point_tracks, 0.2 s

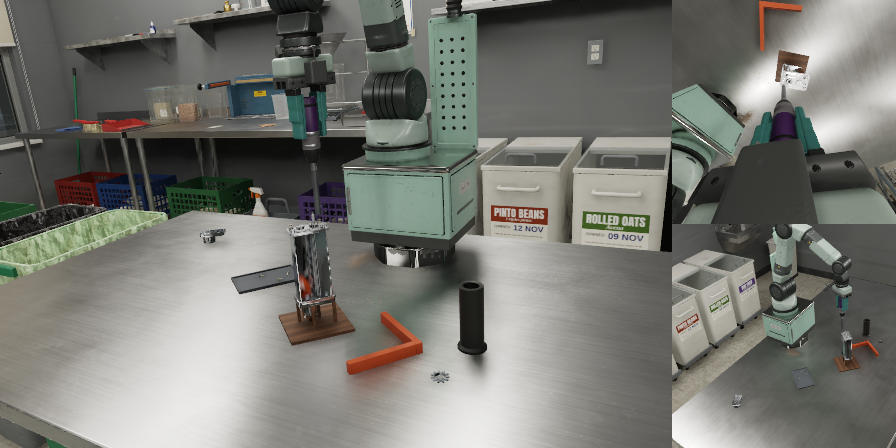R -45 -162 943, 9 95 29, -79 25 -56, 32. Camera 480, -9 -95 -29
0: (301.3, 56.9, 0.908)
1: (320.9, 127.0, 0.957)
2: (296.4, 131.5, 0.929)

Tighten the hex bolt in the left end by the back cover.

0: (301.5, 57.5, 0.908)
1: (313.7, 128.9, 0.949)
2: (304.2, 130.7, 0.938)
